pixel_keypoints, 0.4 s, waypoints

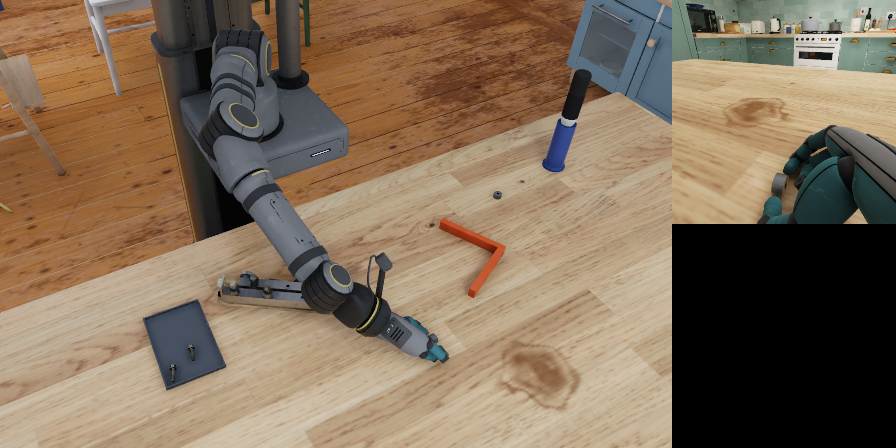R 161 194 1018, 57 24 78, 56 58 -59, 15, tips 14 20 90, 14 59 91, 5 37 62. Base. Camera 846, 1 -72 -70

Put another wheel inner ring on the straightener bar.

R561663500590665498602683502t500504499i500496499m500500497
